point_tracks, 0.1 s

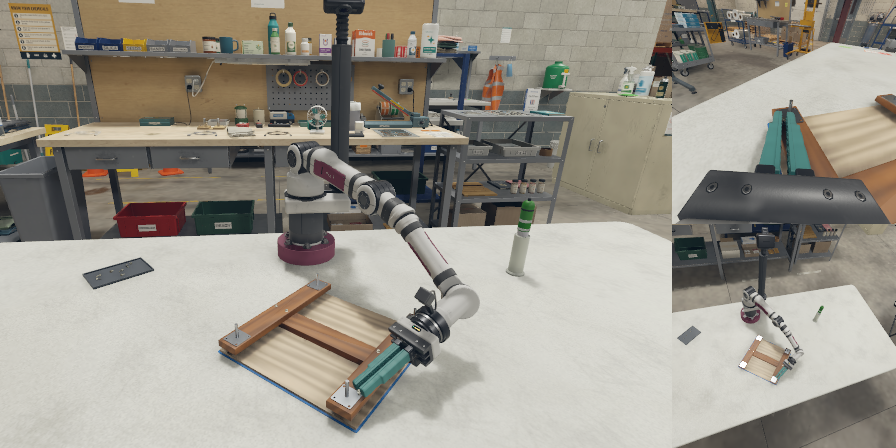R 44 255 638, -76 47 -44, -60 -28 75, 6. Camera 1278, 2 -93 -36
0: (414.1, 338.5, 0.691)
1: (368.4, 388.7, 0.629)
2: (357.7, 379.2, 0.648)

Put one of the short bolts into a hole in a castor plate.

0: (414.0, 338.5, 0.691)
1: (371.4, 391.3, 0.623)
2: (354.8, 376.7, 0.653)
